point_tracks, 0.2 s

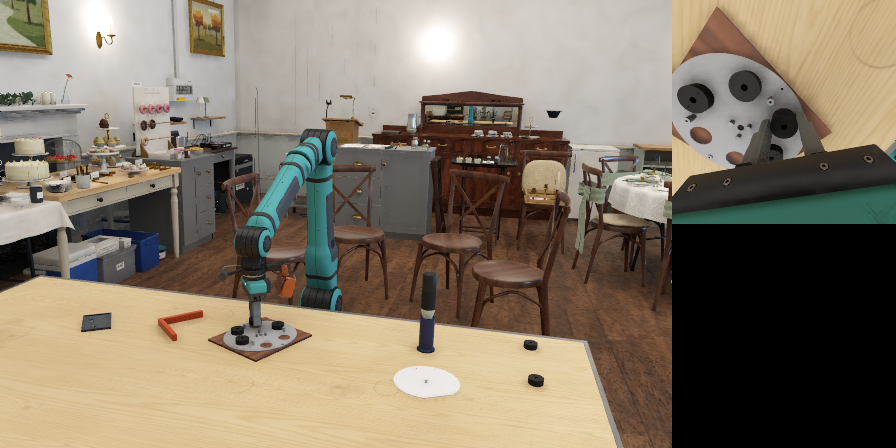R -230 268 1644, 0 97 23, -34 -21 91, 35. Base. Camera 671, 2 -97 -23
0: (252.8, 277.2, 1.617)
1: (256.1, 321.1, 1.619)
2: (251.9, 314.0, 1.669)
base: (0.000, 0.000, 0.000)

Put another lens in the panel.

0: (252.9, 278.7, 1.617)
1: (256.1, 322.3, 1.621)
2: (252.2, 315.7, 1.668)
